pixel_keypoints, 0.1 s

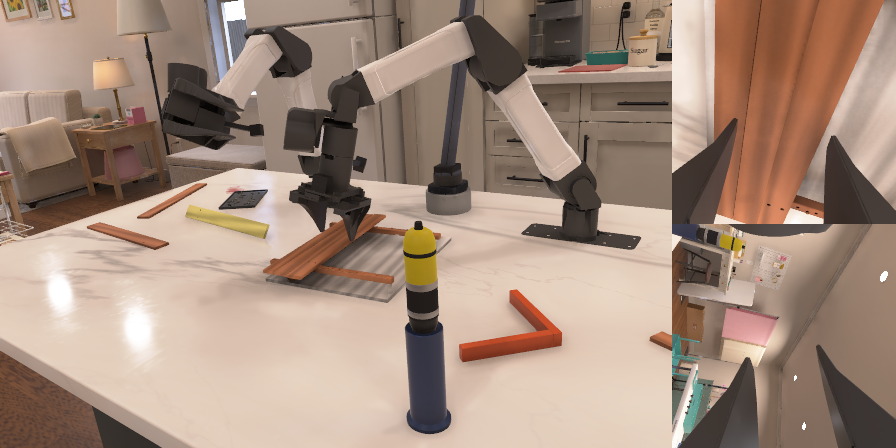R -167 -166 940, 50 13 -85, 28 -96 2, 43. L 3 12 1055, -14 95 27, 86 26 -44, 61. Camera 411, -10 -94 -32

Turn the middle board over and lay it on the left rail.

L510409506518512507483496504
